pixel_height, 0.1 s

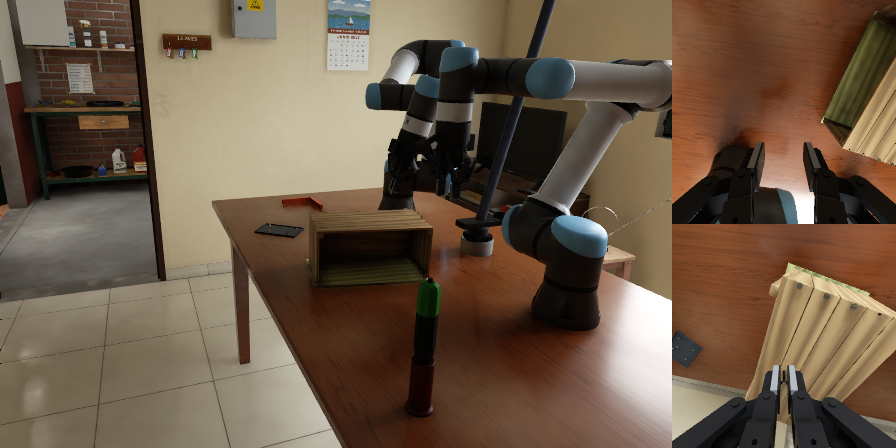R 175 314 1327, -27 96 3, 46 16 -88, 6. L 258 259 1065, 1 100 0, -50 0 87, 39. Camera 561, 1 31 95, 100 -2 0

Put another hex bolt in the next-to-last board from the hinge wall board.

R411188238490514509501 L447186301500500500500
